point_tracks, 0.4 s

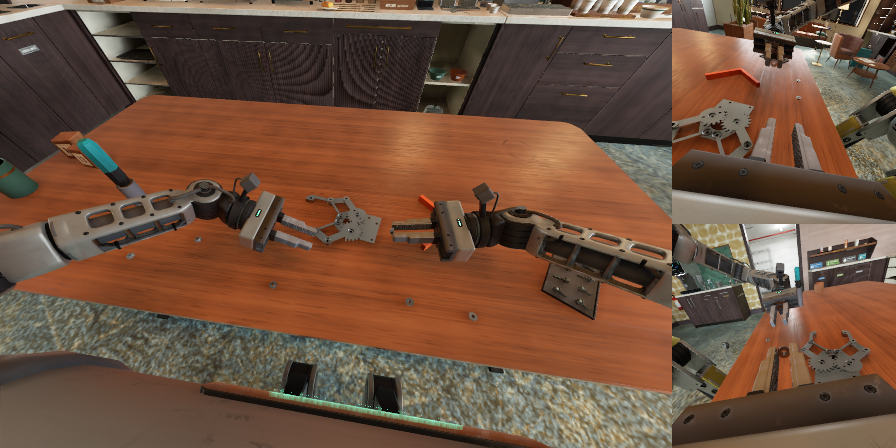R 125 15 446, -99 3 16, 6 -82 57, 16. L -58 29 465, 92 36 16, -22 81 -55, 24. Base. Head 8 52. Camera 1249, 0 -62 -79
0: (462.3, 228.8, 0.427)
1: (398.4, 238.2, 0.436)
2: (396.7, 223.0, 0.457)
10: (250.4, 215.7, 0.446)
11: (303.8, 246.2, 0.453)
12: (310.0, 228.4, 0.477)
base: (0.000, 0.000, 0.000)
head: (0.138, 0.909)

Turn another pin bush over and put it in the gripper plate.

0: (459.5, 170.5, 0.433)
1: (401.2, 199.8, 0.473)
2: (398.4, 192.0, 0.482)
10: (209.8, 197.8, 0.435)
11: (256.2, 240.7, 0.476)
12: (266.5, 224.3, 0.498)
head: (0.138, 0.907)
